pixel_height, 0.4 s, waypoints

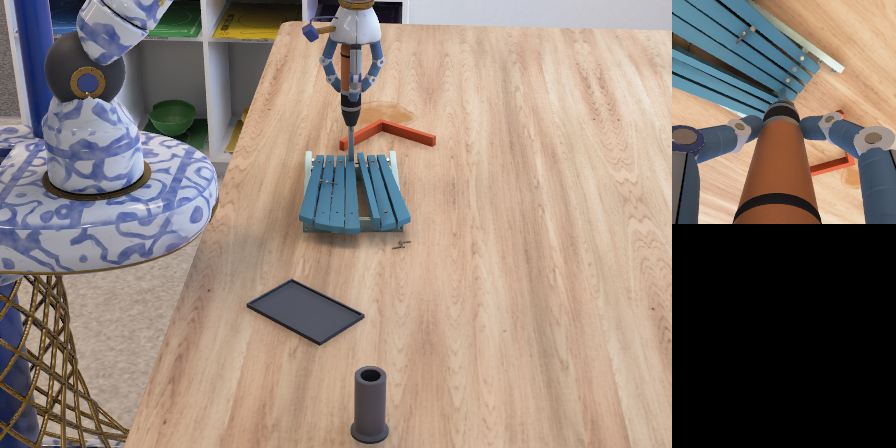R 29 727 1812, -3 100 1, -4 -1 100, 29, tips 0 -27 145, 20 10 144, -16 8 142. Base. Camera 903, 0 48 88, 100 0 0

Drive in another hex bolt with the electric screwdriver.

R352087176500500500485t499519491i480487487m512493493 B500500500
